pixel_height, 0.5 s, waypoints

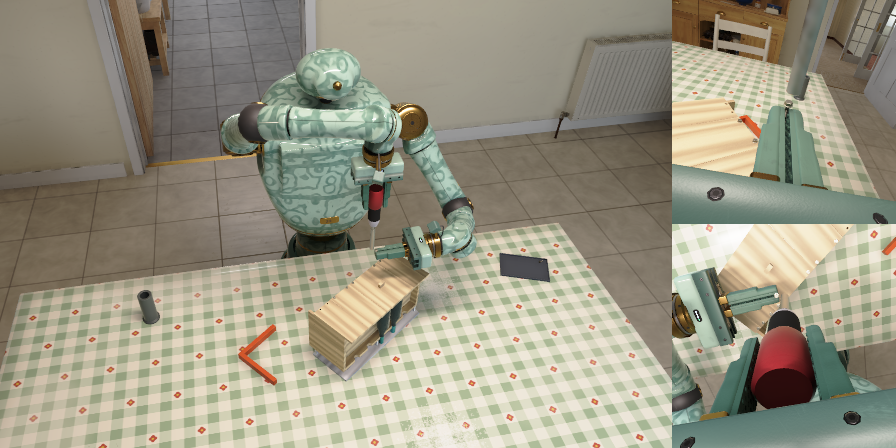R 101 877 1055, 1 100 -2, -98 0 -19, 36. L 123 1049 1057, -98 6 -18, -18 0 98, 2. Base. Camera 1318, 1 67 74, 100 -1 0

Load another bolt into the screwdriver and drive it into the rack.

R374201441500500500464 L374250276500500500498 B500501500
